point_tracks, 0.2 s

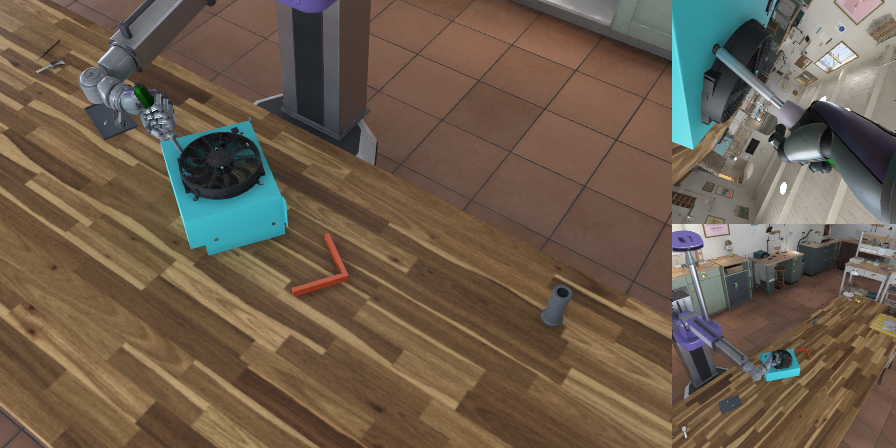R -376 -193 1558, 34 78 -53, 94 -34 10, 0, tips 35 64 102, 19 32 75, 6 29 74, -7 27 69, -18 29 64. Base. Camera 1344, 0 -63 -77
0: (151.9, 97.1, 1.621)
1: (158.8, 136.3, 1.557)
2: (167.5, 133.3, 1.559)
3: (0.035, 0.064, 0.102)
4: (0.019, 0.032, 0.075)
5: (0.006, 0.029, 0.074)
6: (-0.007, 0.027, 0.069)
7: (-0.018, 0.029, 0.064)
base: (0.000, 0.000, 0.000)

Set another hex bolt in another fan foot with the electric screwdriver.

0: (152.2, 97.1, 1.619)
1: (159.1, 136.5, 1.555)
2: (167.8, 133.5, 1.557)
3: (0.034, 0.065, 0.101)
4: (0.019, 0.031, 0.073)
6: (-0.008, 0.026, 0.068)
7: (-0.016, 0.030, 0.058)
